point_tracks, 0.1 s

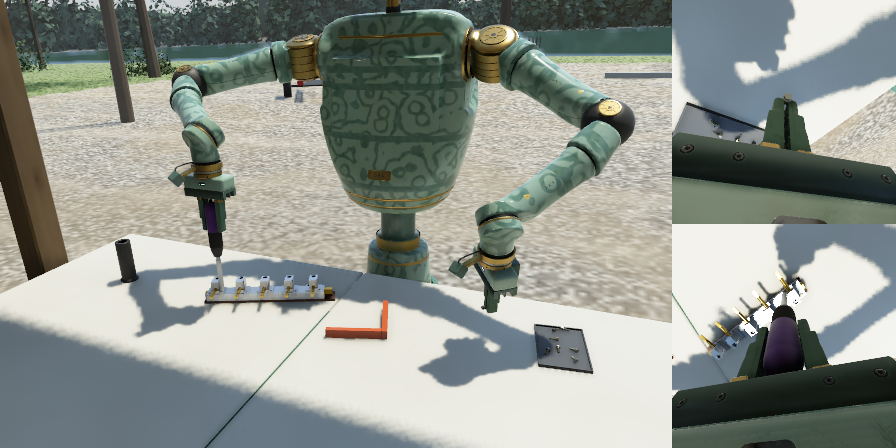R -285 3 1201, 3 94 34, -90 -12 41, 32. L 319 167 1056, 10 81 58, -15 -57 81, 3. Base. Camera 618, -4 -93 -35
0: (207.2, 174.6, 1.160)
1: (222.2, 225.8, 1.190)
2: (204.2, 223.1, 1.212)
10: (494.2, 259.4, 0.986)
11: (487.6, 300.2, 1.065)
12: (492.0, 307.8, 1.047)
base: (0.000, 0.000, 0.000)

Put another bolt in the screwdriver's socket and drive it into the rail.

0: (207.6, 176.0, 1.162)
1: (216.9, 226.2, 1.198)
2: (210.0, 225.2, 1.206)
10: (472.2, 257.8, 0.989)
11: (461.4, 298.1, 1.070)
12: (463.9, 305.2, 1.054)
